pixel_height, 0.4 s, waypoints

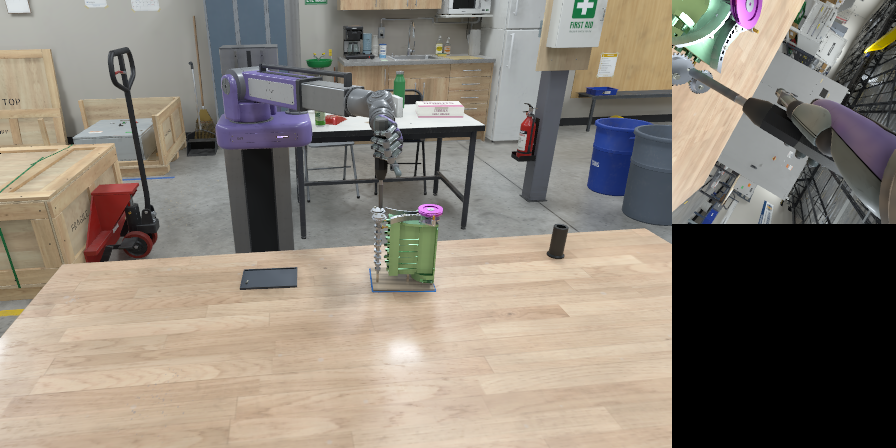R 75 317 1052, -64 29 -71, 75 7 -65, 0, tips 65 96 79, 21 44 88, 5 36 82, -11 32 77, -28 40 73. Base. Camera 659, -1 42 91, 100 1 0

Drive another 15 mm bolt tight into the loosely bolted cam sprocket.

R369159338500500500500t500500500i500499496m500500496r500499496l500500499
